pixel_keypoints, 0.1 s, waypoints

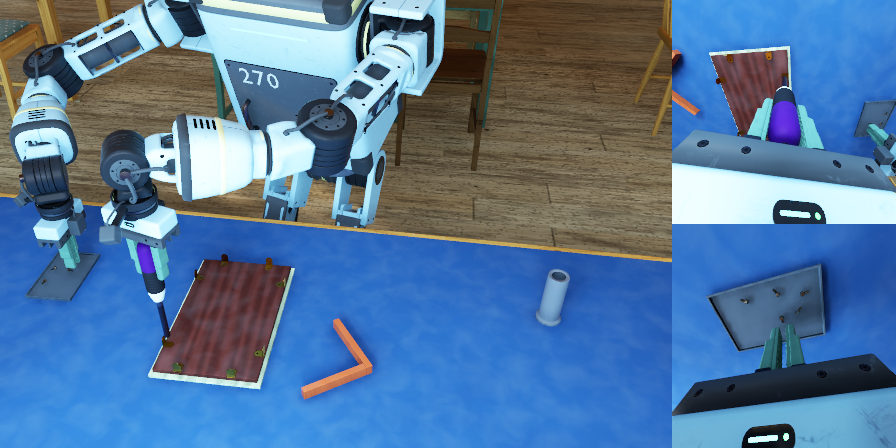R -553 75 1337, 0 81 58, 13 -58 81, 7. L -306 73 1061, 2 80 60, -91 -24 35, 32. Base. Camera 878, 0 -81 -59

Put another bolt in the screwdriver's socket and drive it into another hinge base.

R223481500233559498241544501 L304480504313566499323570509 B500500500
